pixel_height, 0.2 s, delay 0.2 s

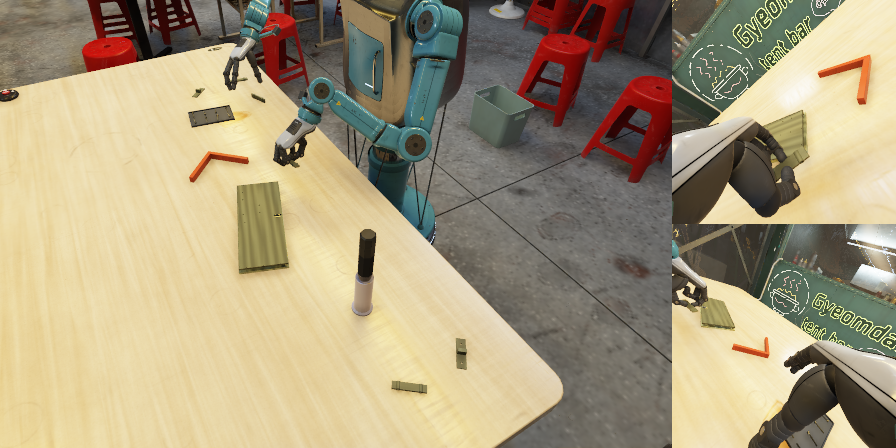R -291 700 1354, 11 94 -33, -64 -19 -75, 96, tips 15 -12 123, 21 106 124, 4 106 125. L -123 762 1002, 0 100 0, 75 0 66, 3, tips 18 -34 106, 19 -58 108, 7 -45 63. Base. Camera 833, 0 71 71, 100 -1 0

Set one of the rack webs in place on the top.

Rt500500500i500500500m500500500 L289170044500470500497t500495497i500504499m500500500 B500500500
